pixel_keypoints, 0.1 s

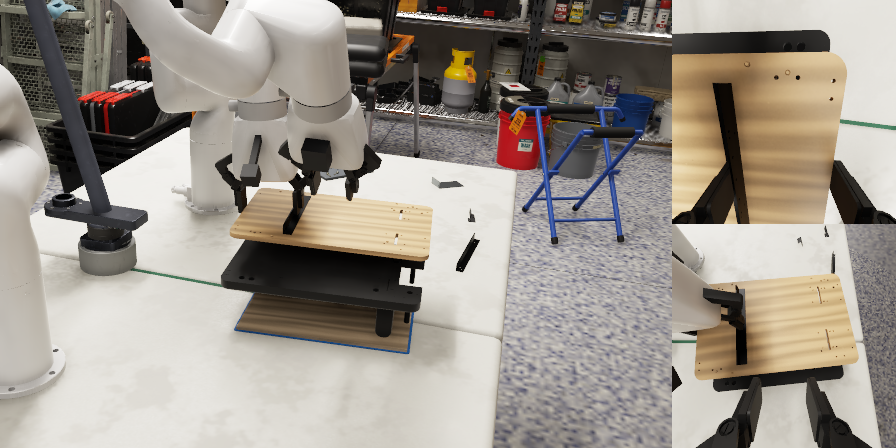R -5 -62 993, 8 60 80, 96 15 -21, 45. L -110 -34 1158, 3 92 40, -99 -3 15, 85. Camera 610, 5 -91 -40

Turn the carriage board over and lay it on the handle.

R487343500 L421388487399492486456494487
